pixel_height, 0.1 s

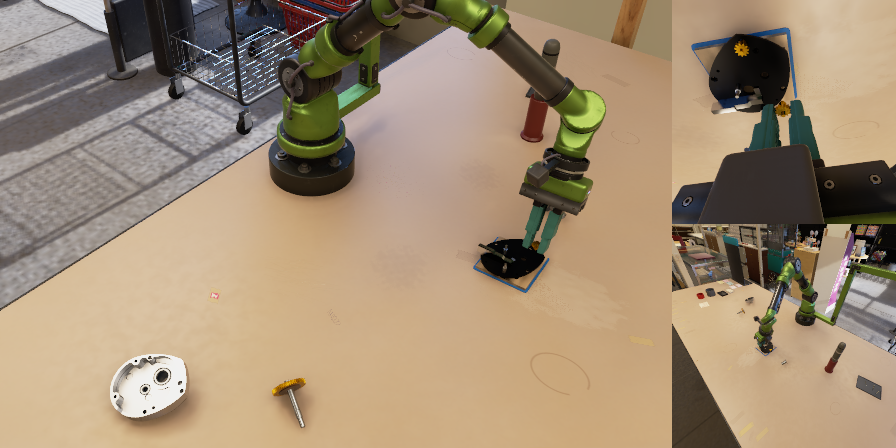R 328 771 824, -19 94 -28, 83 0 -56, 14. Camera 841, 0 66 75, 100 0 0

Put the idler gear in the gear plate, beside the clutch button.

R536235070500465500486
